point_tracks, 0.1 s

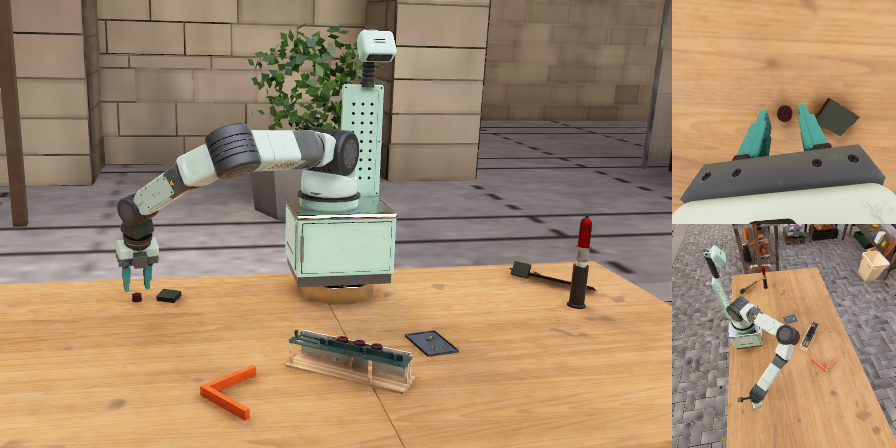R -503 151 1860, -15 85 51, 90 -9 42, 40. Camera 693, 3 -96 -26
0: (136.5, 243.0, 1.799)
1: (123.5, 284.2, 1.847)
2: (147.6, 281.3, 1.872)

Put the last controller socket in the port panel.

0: (136.0, 248.2, 1.793)
1: (122.9, 286.3, 1.851)
2: (147.1, 283.7, 1.874)
